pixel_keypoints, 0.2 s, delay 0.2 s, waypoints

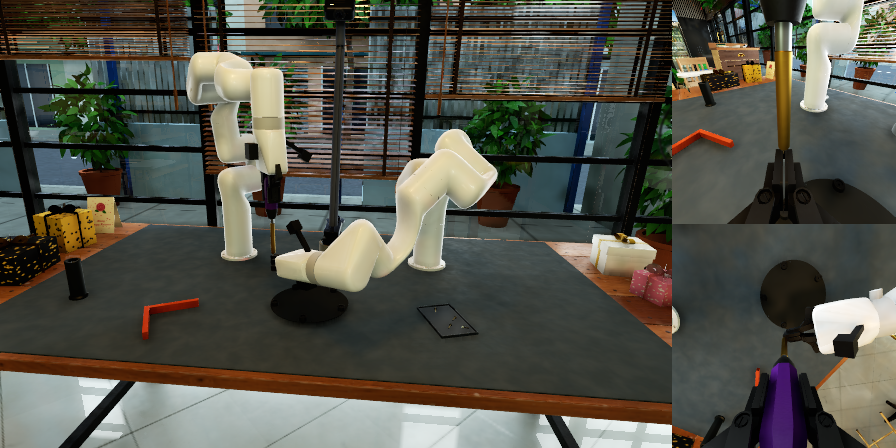R -159 -80 992, -1 96 29, 48 26 -84, 30. L -144 95 1026, -69 -3 72, 71 -19 68, 2. Camera 528, 2 -96 -29

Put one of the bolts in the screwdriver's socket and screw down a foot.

R434376500435448489435451511 L473562500445553497440555502
